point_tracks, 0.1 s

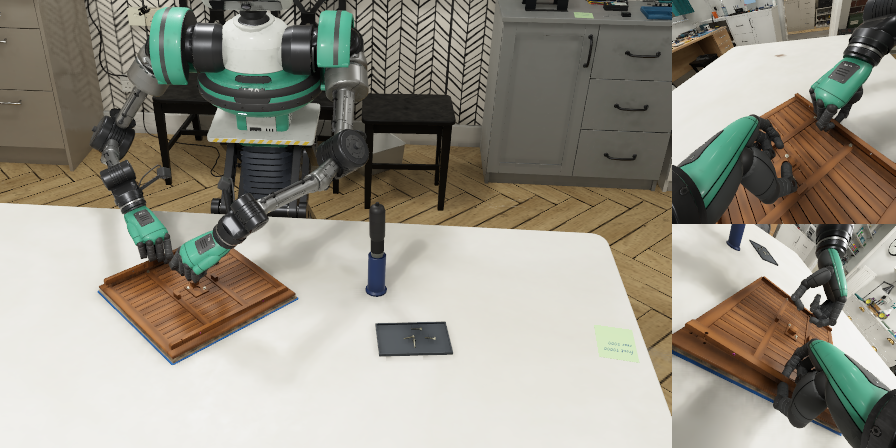R -399 88 1749, 9 86 51, 63 35 -70, 0, tips 17 34 106, 19 55 108, 6 45 63, -10 43 56, -22 42 51. L -304 98 1649, -16 54 82, 91 -25 34, 12, tips 17 -28 107, 18 -66 108, 6 -44 74, -10 -40 66, -21 -39 60. Base. Camera 1027, 0 -85 -53
0: (151.1, 216.3, 1.688)
1: (159.9, 259.5, 1.756)
2: (164.0, 262.9, 1.742)
3: (0.017, 0.034, 0.106)
4: (0.019, 0.055, 0.108)
5: (0.006, 0.045, 0.063)
6: (-0.010, 0.043, 0.056)
7: (-0.022, 0.042, 0.051)
10: (195.5, 239.0, 1.550)
11: (202.2, 266.0, 1.654)
12: (187.9, 270.0, 1.643)
13: (0.017, -0.028, 0.107)
14: (0.018, -0.066, 0.108)
15: (0.006, -0.044, 0.074)
16: (-0.010, -0.040, 0.066)
17: (-0.021, -0.039, 0.060)
base: (0.000, 0.000, 0.000)

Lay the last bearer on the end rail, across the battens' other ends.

0: (151.0, 217.5, 1.689)
1: (160.1, 260.5, 1.757)
2: (164.1, 263.9, 1.743)
3: (0.018, 0.039, 0.104)
4: (0.020, 0.050, 0.105)
5: (0.006, 0.044, 0.064)
6: (-0.011, 0.043, 0.056)
7: (-0.021, 0.042, 0.051)
10: (195.6, 238.9, 1.550)
11: (202.2, 266.0, 1.654)
12: (187.9, 269.9, 1.643)
13: (0.017, -0.027, 0.107)
16: (-0.010, -0.041, 0.065)
